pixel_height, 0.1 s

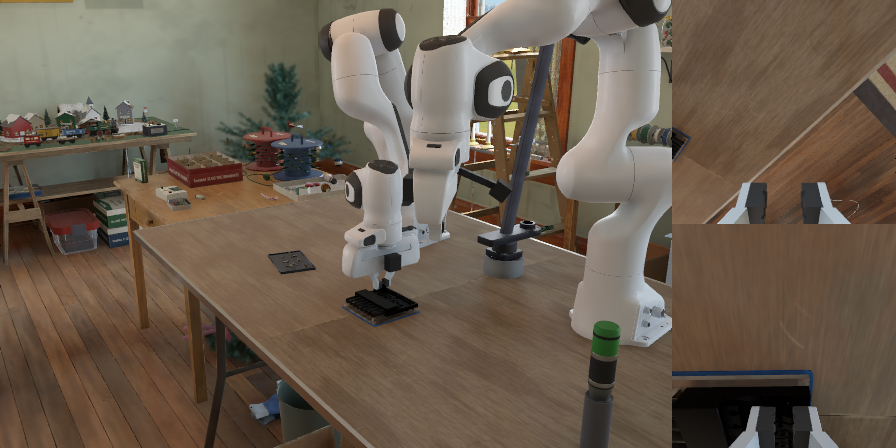R 98 595 1451, -1 100 0, 85 1 53, 11. L 152 314 981, 0 100 -1, -28 -1 -96, 22. Camera 635, -1 30 96, 100 2 0

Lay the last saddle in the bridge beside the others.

R381283037500500500496 L436228321
